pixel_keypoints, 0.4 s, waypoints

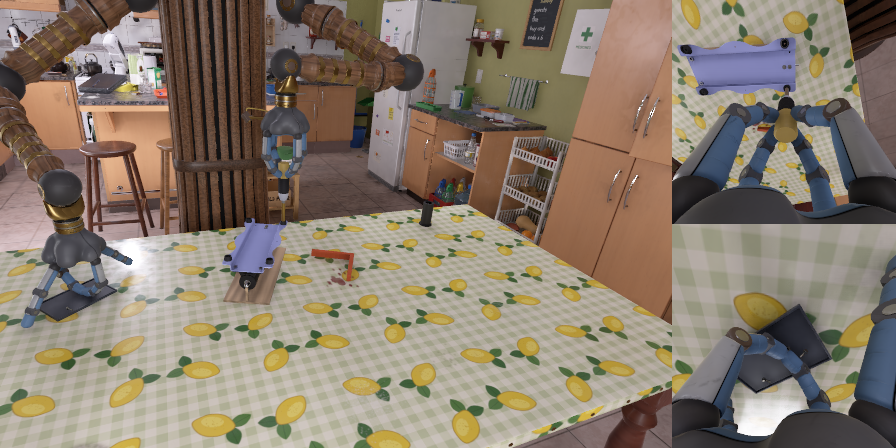R -627 175 1039, -6 91 42, 95 18 -27, 0, tips 0 -8 163, 146 0 157, 0 8 163, -146 0 157. L -145 -152 1184, -6 92 39, -65 -33 69, 24, tips 0 27 177, 22 -1 178, 0 -17 177, -20 -1 178. Base. Camera 1394, 6 -91 -42

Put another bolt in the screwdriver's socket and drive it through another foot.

R240539497246600498252603498t500500499i494500505m500499498r508500508 L449358501445420497451423506t497465476i463511472m499523486r536511473 B500500500
